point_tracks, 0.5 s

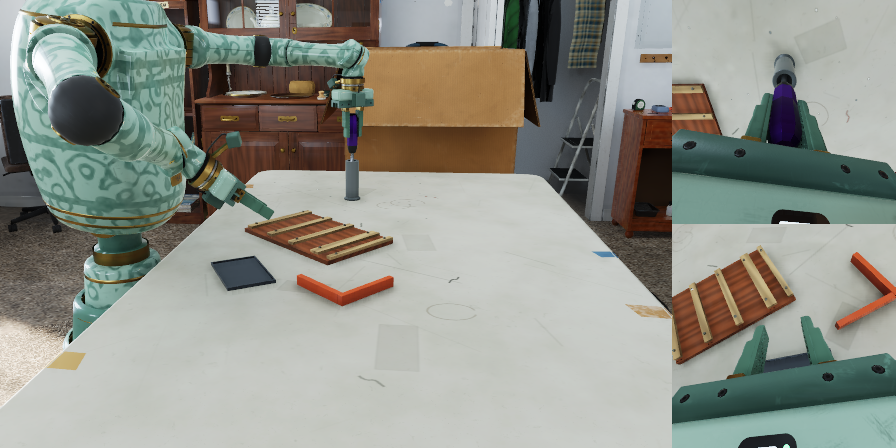R -145 -29 1180, 73 49 48, 39 28 -88, 40. L 47 -259 1692, 1 95 30, 89 -15 44, 27. Base. Camera 458, -1 -95 -30
0: (211.7, 176.3, 1.123)
1: (257.8, 204.4, 1.207)
2: (266.2, 212.1, 1.154)
10: (351.7, 88.6, 1.656)
11: (358.8, 131.1, 1.703)
12: (344.3, 132.3, 1.682)
base: (0.000, 0.000, 0.000)

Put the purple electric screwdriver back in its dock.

0: (211.8, 176.2, 1.123)
1: (257.8, 204.4, 1.207)
2: (266.2, 212.1, 1.154)
10: (351.7, 99.5, 1.665)
11: (354.8, 141.8, 1.706)
12: (348.7, 142.5, 1.697)
